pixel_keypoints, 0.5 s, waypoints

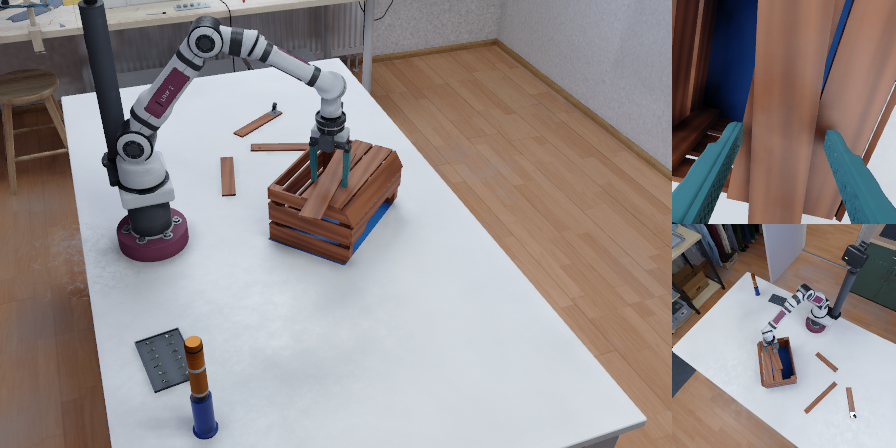R -15 -108 1727, -2 79 61, 96 20 -22, 65. Camera 1144, 2 -79 -61

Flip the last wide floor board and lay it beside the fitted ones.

R493365499481426497505433501
